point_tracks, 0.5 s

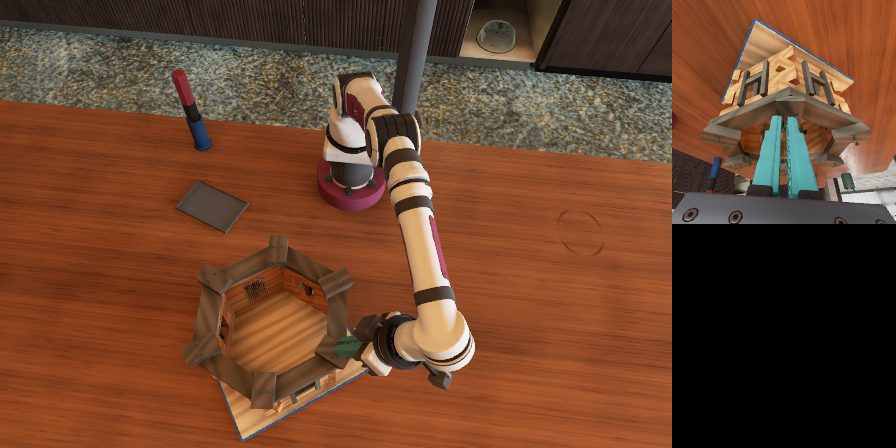R 14 195 740, -45 26 85, -56 66 -50, 6. Camera 936, 0 -53 -85
0: (384.5, 342.2, 0.638)
1: (348.0, 339.2, 0.747)
2: (339.0, 352.0, 0.734)

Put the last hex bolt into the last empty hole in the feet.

0: (383.9, 344.0, 0.645)
1: (346.9, 342.2, 0.752)
2: (340.0, 352.1, 0.742)
